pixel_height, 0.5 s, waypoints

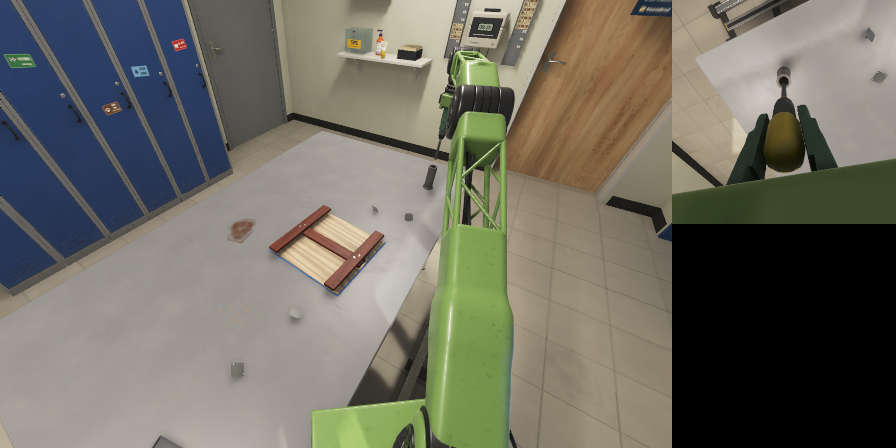R 449 454 1099, -1 100 0, -64 0 -77, 34. Base. Head -5 42. Camera 748, 0 67 74, 100 0 0

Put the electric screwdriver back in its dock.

R438145213500500500487 B500500500 E501500
